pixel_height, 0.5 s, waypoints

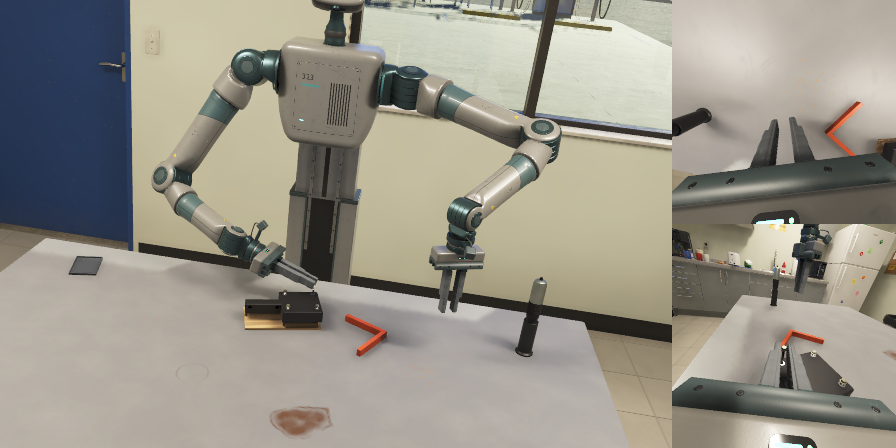R 24 925 1760, 91 26 -31, -33 0 -95, 11. L 378 871 1590, 0 100 0, -97 0 -25, 21. Camera 1020, 4 39 92, 99 -10 0

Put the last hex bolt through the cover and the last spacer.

R311282092500500500489 L447306148
